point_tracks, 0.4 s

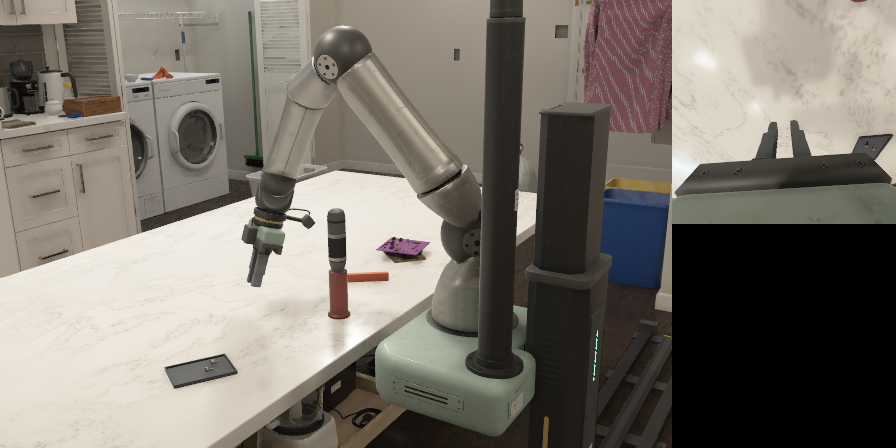R -174 118 1523, -24 96 15, 41 24 -88, 18. Base. Camera 604, -3 -96 -28
0: (266.4, 224.4, 1.505)
1: (251.0, 275.6, 1.540)
2: (256.4, 281.0, 1.506)
base: (0.000, 0.000, 0.000)

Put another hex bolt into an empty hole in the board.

0: (244.5, 235.4, 1.415)
1: (235.5, 289.8, 1.458)
2: (242.6, 296.4, 1.422)
